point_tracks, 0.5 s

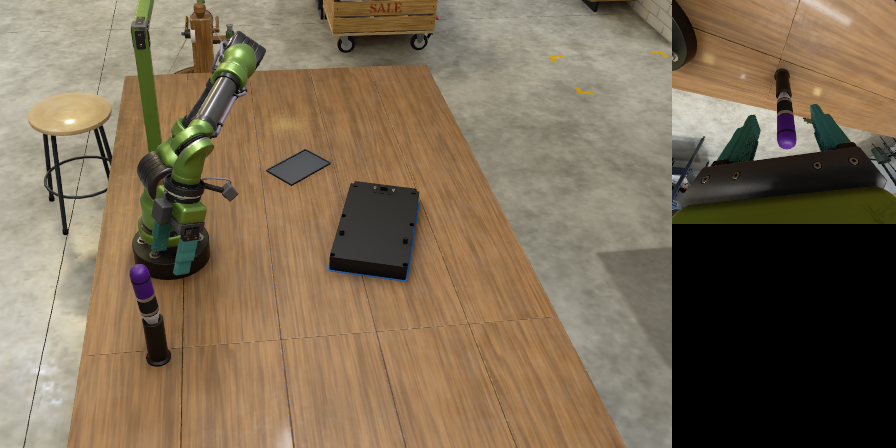R -298 57 1400, -26 87 43, 62 49 -61, 72. Camera 1902, 3 -79 -61
0: (181.2, 196.3, 1.349)
1: (157.6, 242.0, 1.429)
2: (182.5, 268.1, 1.372)

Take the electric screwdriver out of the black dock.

0: (156.6, 227.1, 1.354)
1: (140.6, 273.5, 1.432)
2: (159.6, 294.6, 1.387)
